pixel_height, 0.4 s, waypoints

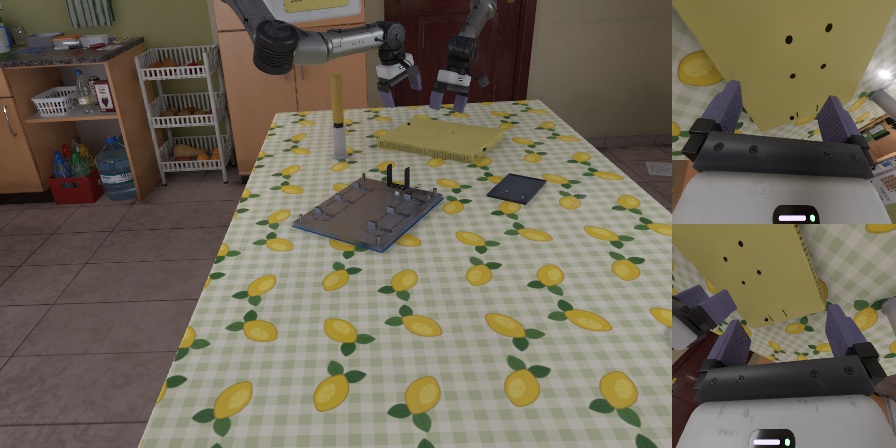R 165 404 1535, 25 96 16, -79 29 -53, 94. L 314 478 1635, -24 96 -16, -79 -29 -54, 94. Base. Camera 571, -3 47 88, 100 6 0

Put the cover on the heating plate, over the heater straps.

R401093168 L446106093500500500500 B573461625
